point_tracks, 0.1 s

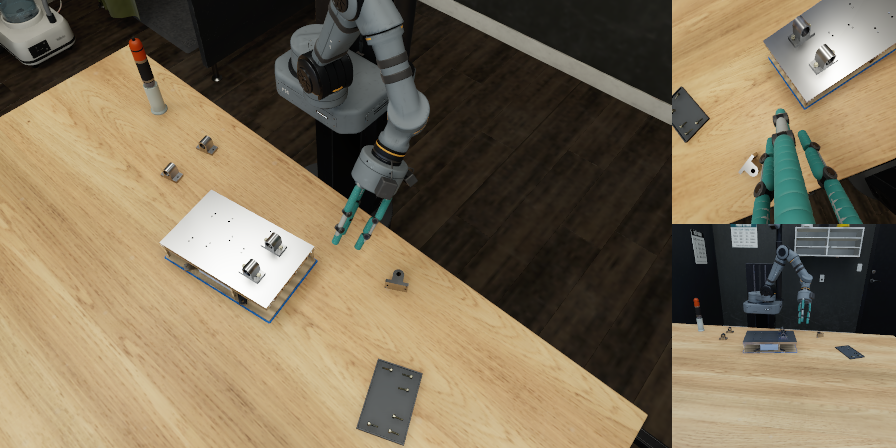R 24 27 1145, -38 80 47, -88 -47 10, 46. Base. Camera 1080, 0 -56 -83
0: (368.9, 189.3, 1.088)
1: (359.6, 242.7, 1.142)
2: (332.8, 228.2, 1.148)
base: (0.000, 0.000, 0.000)

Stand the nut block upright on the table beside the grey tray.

0: (385.2, 187.6, 1.111)
1: (378.8, 242.9, 1.152)
2: (350.4, 233.0, 1.147)
